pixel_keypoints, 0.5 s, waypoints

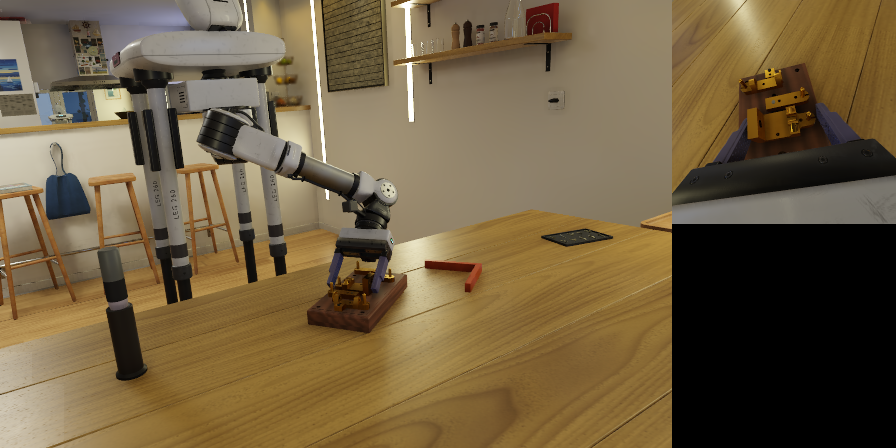R 35 119 972, -28 81 -51, -90 -4 43, 86. Base. Camera 399, -7 -97 -24

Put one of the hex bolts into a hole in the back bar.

R530497494540573494492566494 B500500500
